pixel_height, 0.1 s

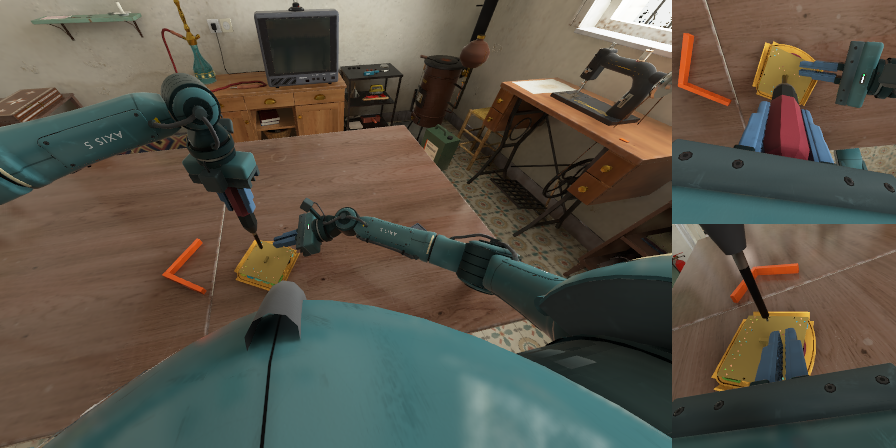R -159 515 356, -92 39 -3, -3 0 100, 6. L -204 345 334, 0 100 0, 99 0 -15, 33. Base. Camera 579, 0 77 63, 100 0 0

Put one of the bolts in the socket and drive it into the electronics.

R269242057501500486494 L226209227500500500467 B500500500
